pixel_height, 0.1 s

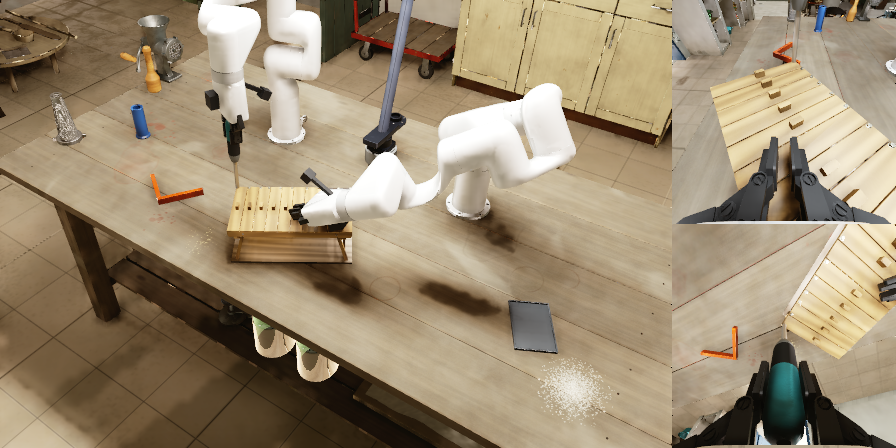R -255 834 1318, -3 100 0, 52 2 -85, 31. L -85 986 1188, -75 49 45, 51 0 86, 12. Camera 1126, 0 65 76, 100 0 0

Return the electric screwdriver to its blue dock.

R232133284501500499469 L300212135500500499501
